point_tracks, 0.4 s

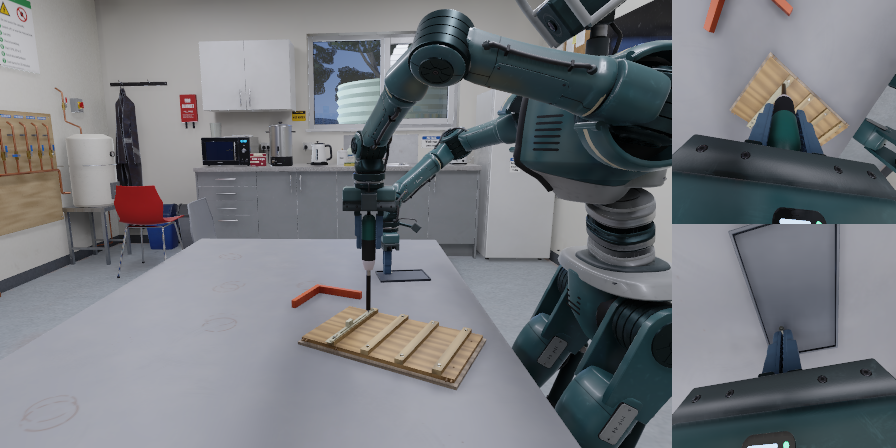R 154 139 1317, 0 98 19, 10 19 -98, 2. L 71 41 948, 1 98 19, 100 0 -7, 30. Base. Camera 404, -1 -98 -19
0: (386.7, 230.0, 1.294)
1: (385.3, 267.8, 1.328)
2: (386.8, 269.9, 1.307)
10: (368.0, 186.7, 0.925)
11: (379.3, 241.8, 0.946)
12: (356.2, 241.6, 0.950)
base: (0.000, 0.000, 0.000)

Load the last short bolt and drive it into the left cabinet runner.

0: (386.6, 230.0, 1.294)
1: (385.3, 267.9, 1.327)
2: (386.7, 269.9, 1.307)
10: (368.5, 190.8, 0.924)
11: (372.8, 245.7, 0.947)
12: (363.6, 245.6, 0.949)
